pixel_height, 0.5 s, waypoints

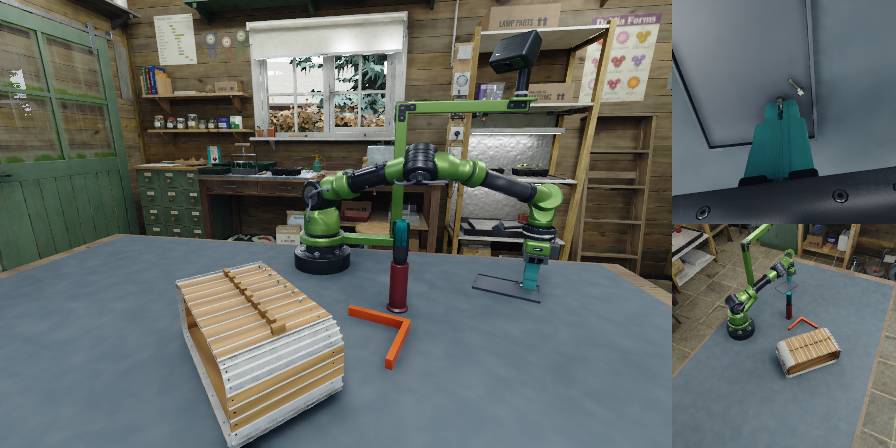R 489 350 717, 0 100 0, 47 0 88, 2. Camera 366, 0 26 97, 100 0 0

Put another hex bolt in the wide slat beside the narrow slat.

R531285018500500500498
